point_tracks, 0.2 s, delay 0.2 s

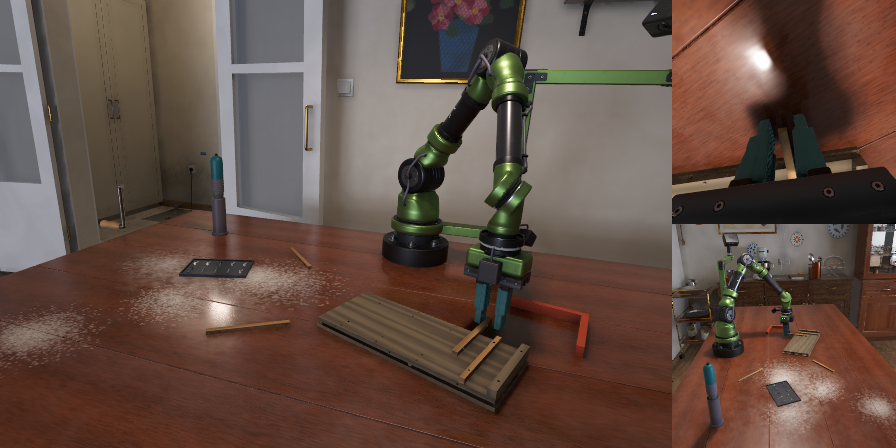R 269 163 711, -3 96 26, 76 19 -62, 23. Camera 371, 3 -96 -27
0: (498.6, 251.2, 0.679)
1: (477.3, 312.3, 0.724)
2: (501.8, 320.5, 0.697)

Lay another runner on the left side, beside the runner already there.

0: (498.6, 251.2, 0.679)
1: (479.3, 312.9, 0.722)
2: (499.6, 319.8, 0.700)
